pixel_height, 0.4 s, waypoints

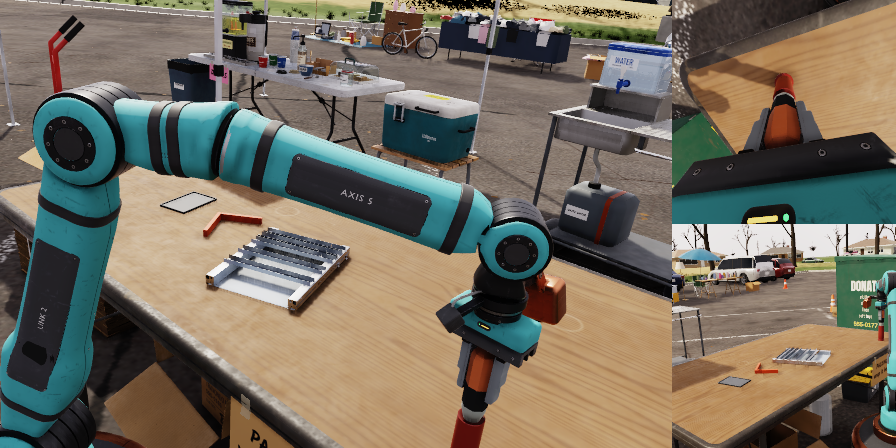R 235 494 616, -1 100 0, -71 0 70, 34. Base. Camera 659, 3 40 92, 100 -8 0

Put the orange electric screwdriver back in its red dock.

R477386161500500500526 B500500500
